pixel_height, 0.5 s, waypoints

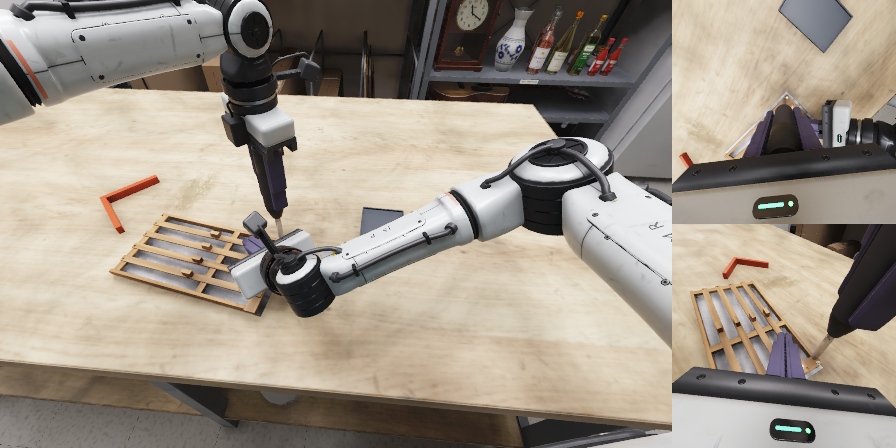R -168 463 365, -51 54 67, 79 0 61, 1. L -111 355 391, 0 100 0, 61 0 -79, 36. Base. Camera 503, 0 74 67, 100 0 0

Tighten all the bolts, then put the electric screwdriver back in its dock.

R251245036499500499505 L272191154500500500491 B500500500
